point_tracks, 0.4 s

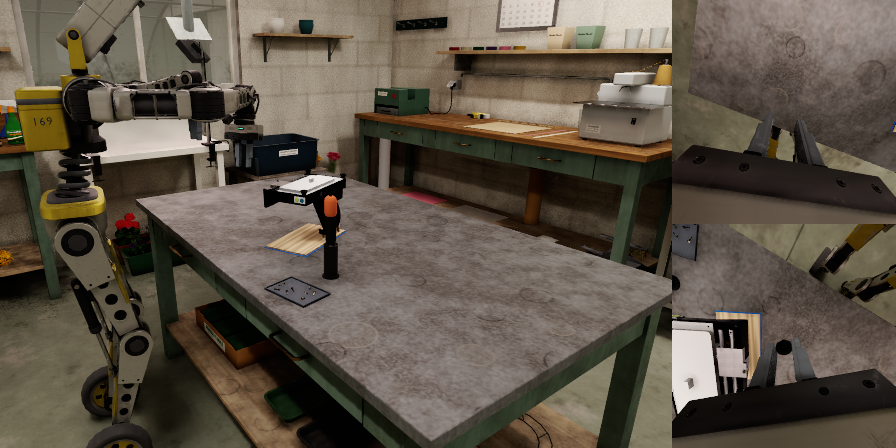R -291 -191 1547, -5 98 18, -97 -8 21, 22. L -528 -330 1858, 0 95 32, 73 22 -65, 30. Base. Camera 1336, 0 -95 -32
0: (243.2, 123.4, 1.526)
1: (248.8, 162.7, 1.543)
2: (236.4, 161.9, 1.552)
10: (192.3, 103.0, 1.819)
11: (198.8, 136.3, 1.842)
12: (191.6, 134.9, 1.874)
base: (0.000, 0.000, 0.000)

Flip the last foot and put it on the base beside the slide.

0: (245.7, 125.0, 1.506)
1: (252.7, 163.9, 1.541)
2: (242.5, 164.3, 1.533)
10: (192.3, 102.9, 1.819)
11: (198.9, 136.2, 1.841)
12: (191.5, 134.8, 1.874)
